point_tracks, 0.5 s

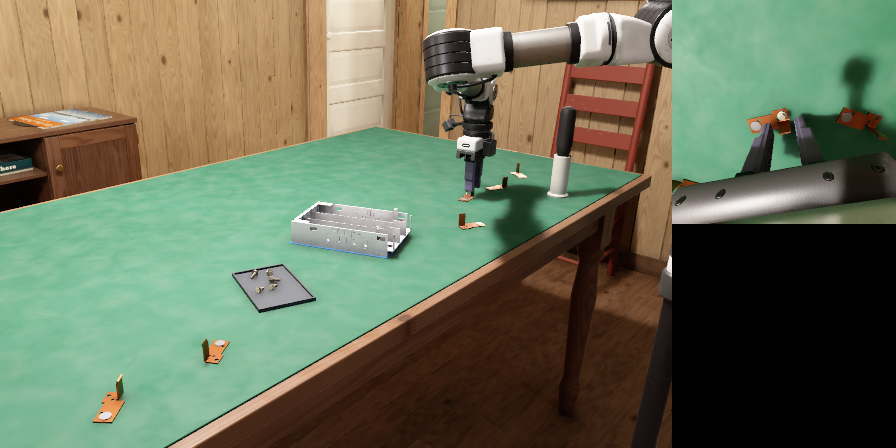R 329 -95 1496, 0 94 35, 59 -29 76, 28. Base. Camera 1224, 0 -94 -35
0: (475.7, 134.2, 1.453)
1: (467.5, 185.8, 1.478)
2: (475.8, 181.1, 1.514)
base: (0.000, 0.000, 0.000)

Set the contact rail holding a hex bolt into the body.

0: (475.8, 134.3, 1.453)
1: (468.5, 185.3, 1.482)
2: (475.1, 181.5, 1.510)
